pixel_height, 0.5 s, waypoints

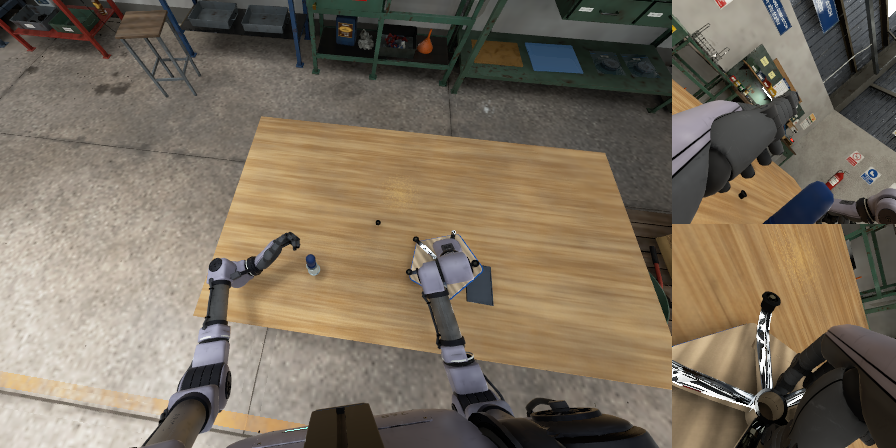R 382 787 169, 45 87 -18, -5 22 97, 11, tips 16 27 124, 22 63 126, 5 45 63, -12 43 56, -28 40 51. L -127 708 165, 97 -8 -23, -21 20 -96, 0, tips 65 -96 79, 24 -81 105, 5 -84 111, -14 -78 106, -33 -69 91. Base. Camera 890, 0 93 36, 100 0 0

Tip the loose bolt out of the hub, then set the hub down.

R459261122492482477489t507533486i497467482m500500500r500500500l500500500 L296255182t500500500i500500500m500501500r500500500l500500500 B500500500
